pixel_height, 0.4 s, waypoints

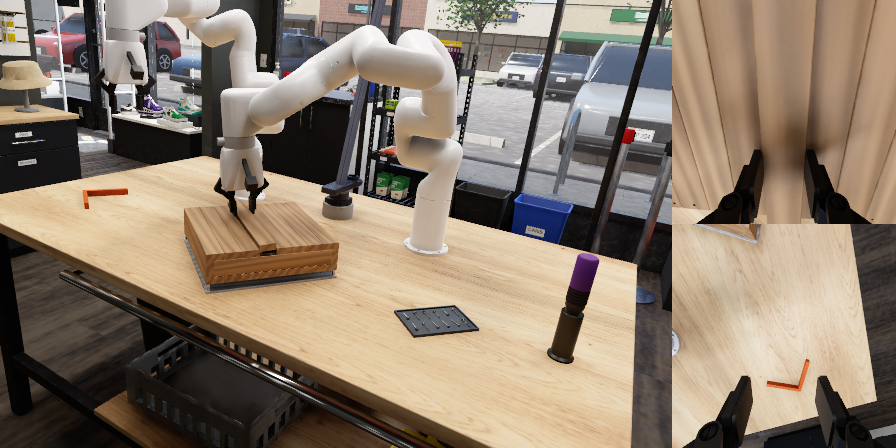R -533 189 1319, 0 100 -1, -78 0 -63, 57. L -200 398 1179, 7 100 4, -91 7 -42, 37. Camera 522, 3 34 94, 100 -9 0

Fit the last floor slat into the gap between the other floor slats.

R126101333 L243204122496500507463
